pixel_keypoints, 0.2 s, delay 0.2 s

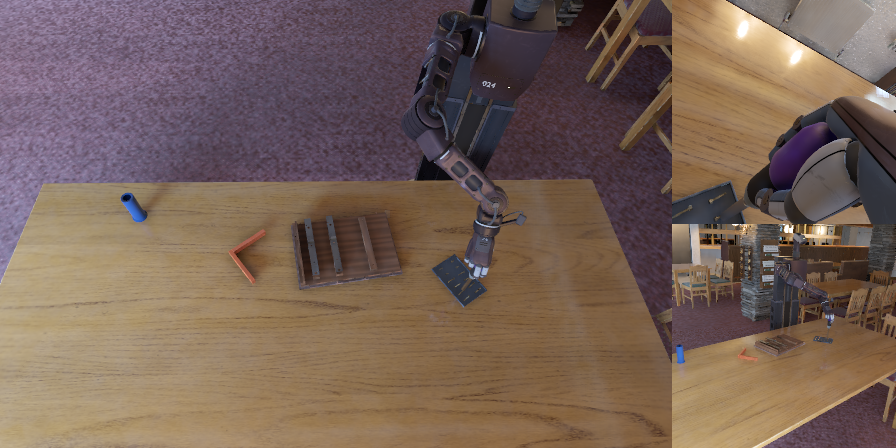R 388 118 1123, 11 54 83, -33 81 -49, 22, tips 13 23 104, 20 56 105, 5 58 105, -8 36 47, -18 35 43. Base. Camera 1180, 2 -52 -85

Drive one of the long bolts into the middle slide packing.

R652531505644558501643570507t502515496i499493498m500494499r500500500l500500500 B500500500
